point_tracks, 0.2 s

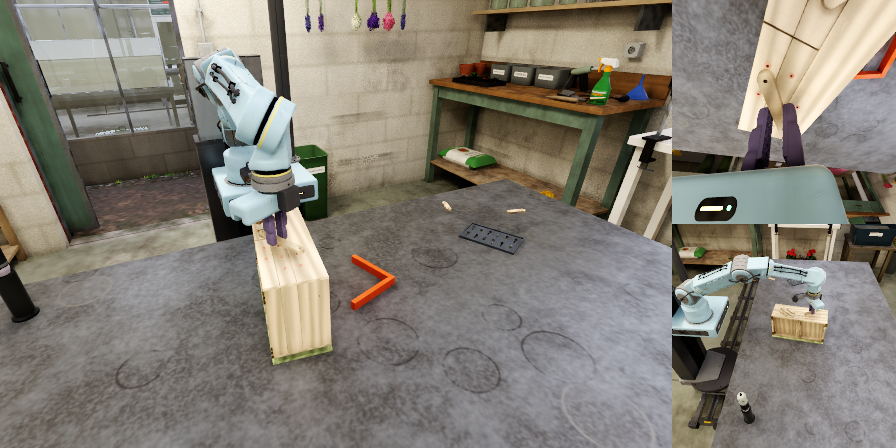R -99 17 624, 3 88 48, 62 -39 68, 13. Base. Camera 521, -2 -88 -48
0: (270.6, 167.0, 0.567)
1: (271.5, 236.4, 0.613)
2: (285.3, 228.6, 0.636)
base: (0.000, 0.000, 0.000)

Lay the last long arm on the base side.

0: (270.5, 170.1, 0.569)
1: (272.1, 238.6, 0.616)
2: (284.4, 231.5, 0.637)
